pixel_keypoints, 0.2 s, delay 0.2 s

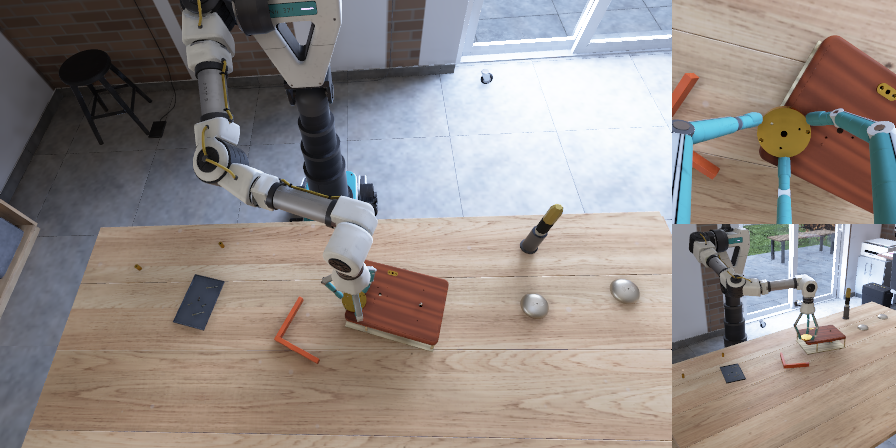R 46 193 1000, 9 49 87, 95 22 -22, 57, tips 0 -35 198, 30 18 199, -30 18 199. Base. Camera 1808, -9 -49 -86

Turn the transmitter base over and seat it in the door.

R515585500505606499529616501t500501500i498498499m503499499 B500500500
